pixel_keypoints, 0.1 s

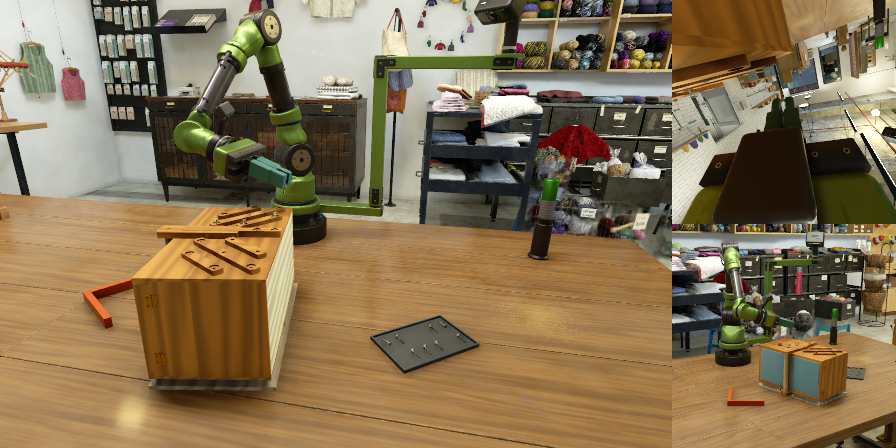R -100 -84 749, 86 42 -29, 45 -37 81, 6. Camera 400, 1 -95 -33

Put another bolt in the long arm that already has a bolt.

R394407519437441511444439504
